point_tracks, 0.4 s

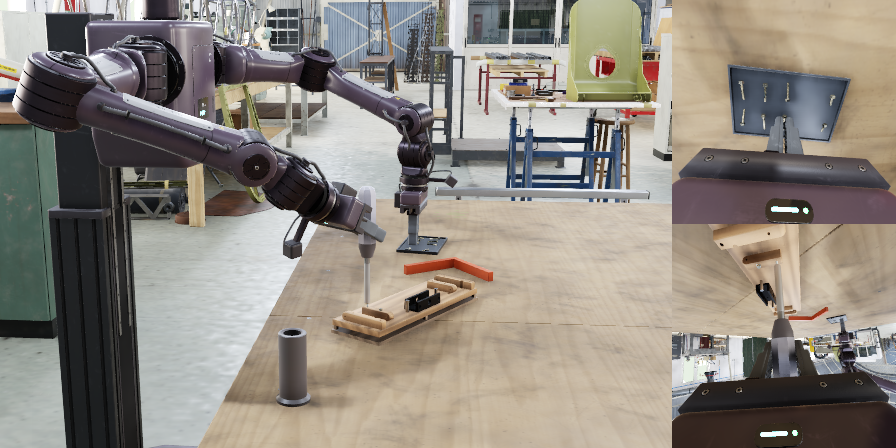R 57 14 1446, 62 36 69, -69 -15 70, 29. L 183 36 2036, 0 97 22, -26 22 -94, 2. Base. Camera 1265, 0 -97 -22
0: (324.2, 204.5, 1.363)
1: (379.8, 233.9, 1.429)
2: (358.7, 229.2, 1.463)
10: (413.3, 188.6, 2.009)
11: (411.4, 239.4, 2.026)
12: (413.1, 237.2, 2.047)
base: (0.000, 0.000, 0.000)

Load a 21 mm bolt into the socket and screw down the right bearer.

0: (323.3, 207.7, 1.364)
1: (372.0, 236.3, 1.440)
2: (363.4, 234.3, 1.454)
10: (413.4, 189.3, 2.009)
11: (411.6, 240.0, 2.027)
12: (413.1, 238.0, 2.046)
